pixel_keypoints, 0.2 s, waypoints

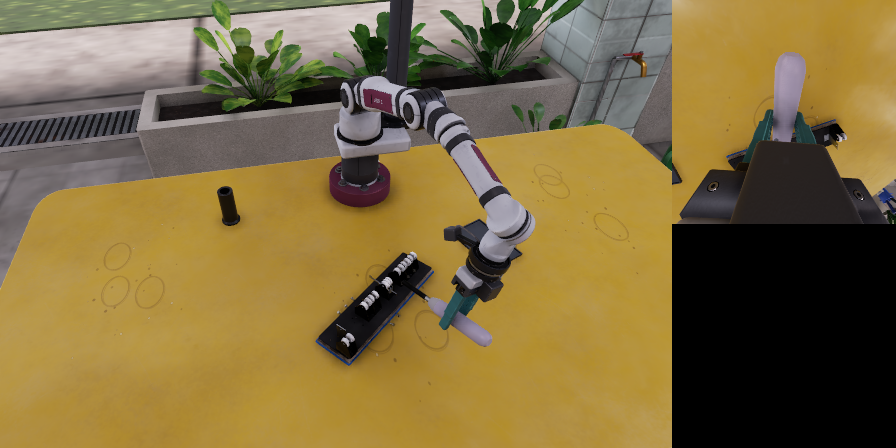R 220 180 916, -23 75 62, -83 19 -53, 29. Camera 860, -2 -73 -68

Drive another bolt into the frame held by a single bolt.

R647582501632648489626655505
